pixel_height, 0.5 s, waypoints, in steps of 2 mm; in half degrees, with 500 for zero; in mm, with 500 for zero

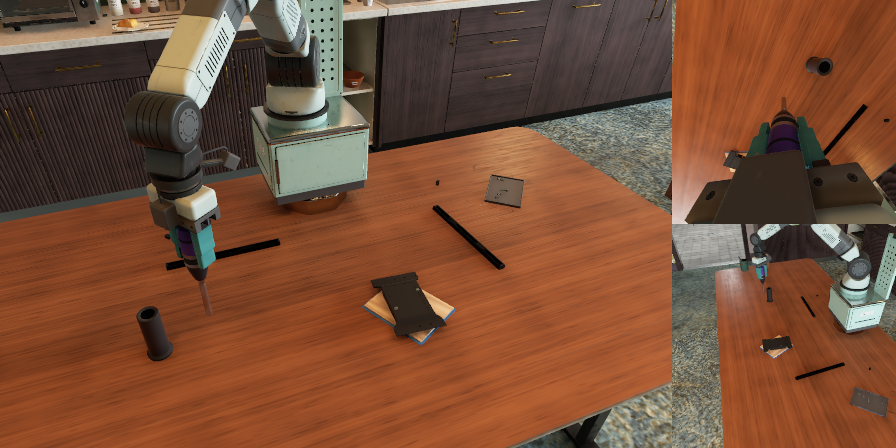R -226 489 586, 0 100 0, -84 0 55, 37. Camera 1505, 0 59 80, 100 1 0

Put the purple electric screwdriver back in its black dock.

R130246509500531500490
